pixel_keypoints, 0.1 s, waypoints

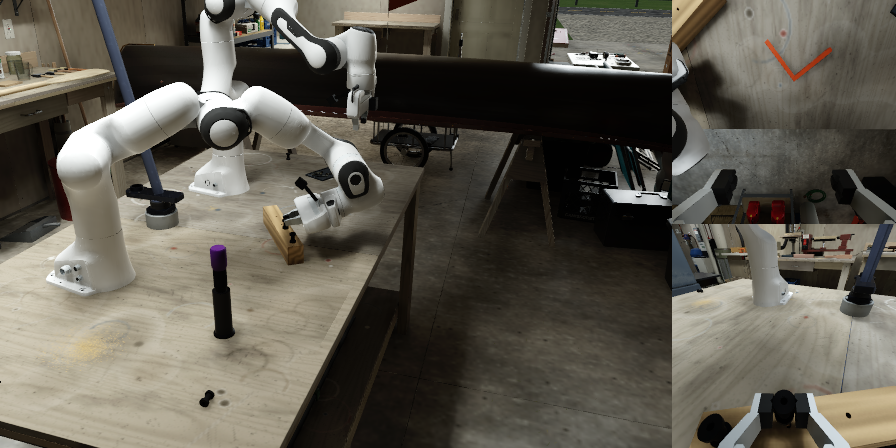R -137 -13 1638, -95 31 -9, -21 -38 90, 17. L 76 -321 1818, -1 92 40, 29 -38 88, 80. Camera 1511, 2 -92 -40

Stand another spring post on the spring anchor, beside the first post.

R492477505453499510453494501 L524291500
